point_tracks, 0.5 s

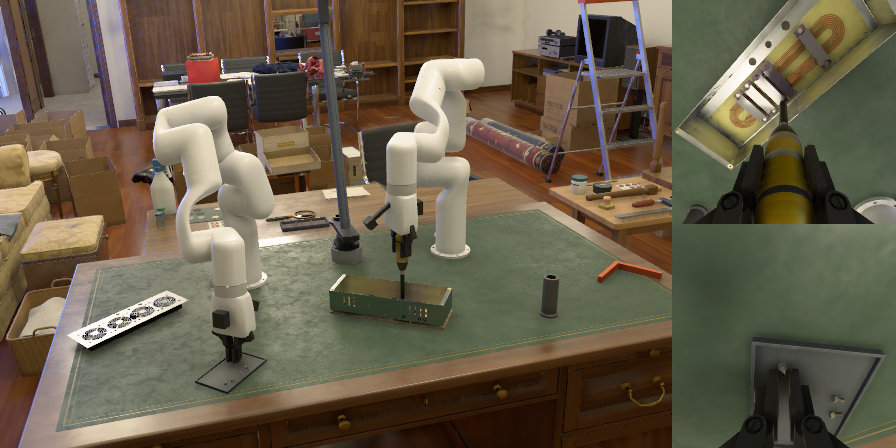R -244 303 1556, 1 96 27, 91 10 -39, 8. L 173 57 1715, 4 93 36, -42 -31 85, 32. Camera 856, -5 -93 -36
0: (230.2, 303.2, 1.524)
1: (227.7, 349.0, 1.561)
2: (237.7, 351.1, 1.550)
10: (400.6, 201.6, 1.672)
11: (395.8, 241.3, 1.737)
12: (405.9, 248.0, 1.693)

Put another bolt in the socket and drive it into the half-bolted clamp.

0: (230.2, 303.7, 1.525)
1: (228.4, 349.6, 1.562)
2: (237.0, 351.4, 1.553)
10: (399.9, 200.5, 1.669)
11: (398.1, 242.2, 1.722)
12: (402.2, 244.8, 1.705)
